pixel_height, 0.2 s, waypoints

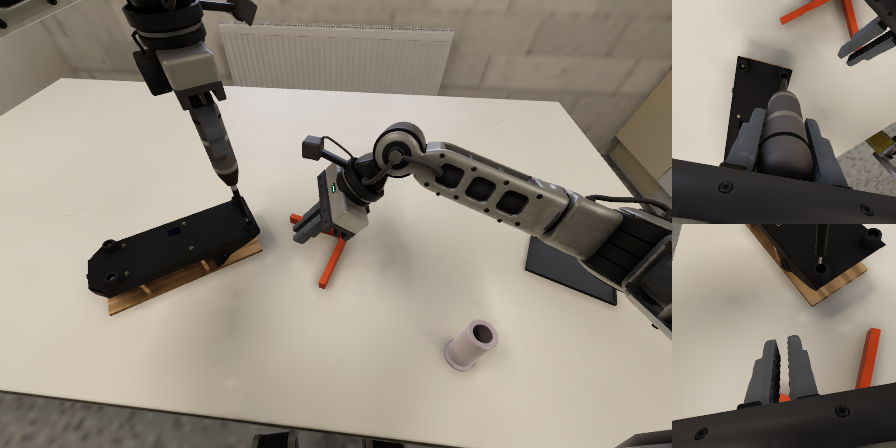R -57 379 299, -67 74 -7, -11 -1 99, 9. L -165 228 342, 2 100 1, 51 0 -86, 35. Base. Head -6 50. Camera 485, 0 77 64, 100 0 0

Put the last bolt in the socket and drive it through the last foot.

R301231106500500500501 L213137258500500500490 B500500500
